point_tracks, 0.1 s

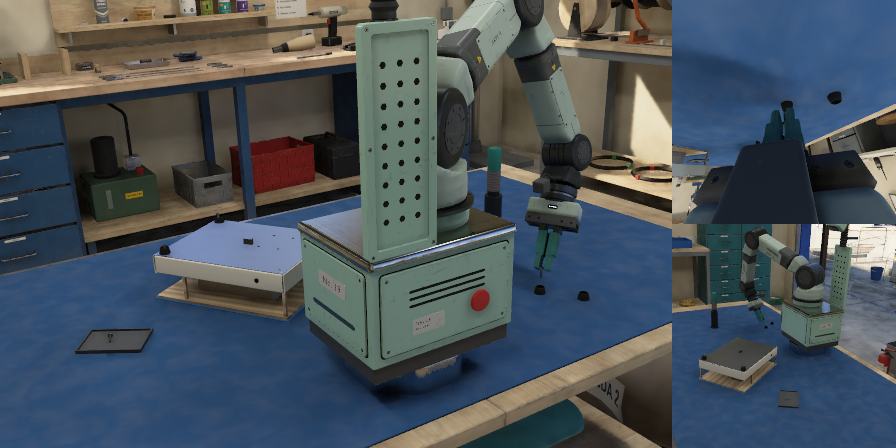R 398 76 1396, -24 96 -12, 87 16 -46, 8. Camera 608, -5 -94 -34
0: (555.1, 202.6, 1.411)
1: (535.2, 261.4, 1.403)
2: (550.0, 264.1, 1.390)

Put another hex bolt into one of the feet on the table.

0: (555.3, 204.1, 1.408)
1: (537.5, 263.4, 1.399)
2: (548.0, 265.3, 1.390)
